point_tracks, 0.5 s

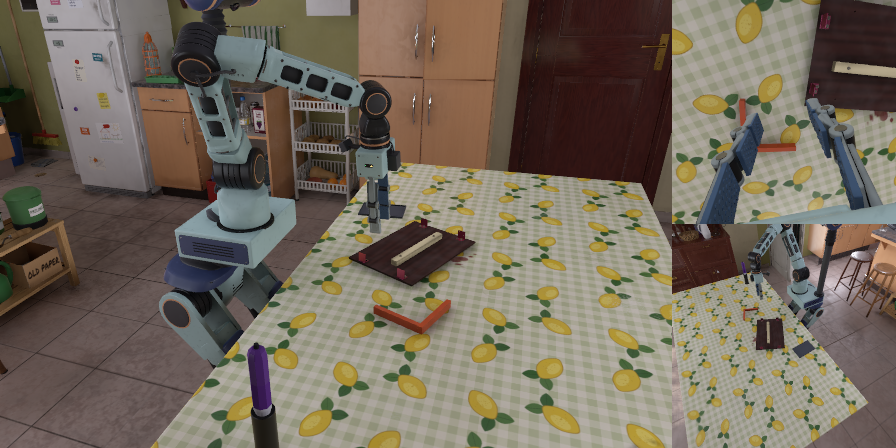R 102 -15 1212, 9 86 50, 38 -50 78, 55. Base. Camera 726, -3 -90 -43
0: (376.0, 169.4, 1.152)
1: (373.7, 224.4, 1.183)
2: (383.7, 208.9, 1.241)
base: (0.000, 0.000, 0.000)

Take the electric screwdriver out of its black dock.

0: (357.5, 176.6, 1.050)
1: (347.8, 235.1, 1.087)
2: (372.8, 221.8, 1.128)
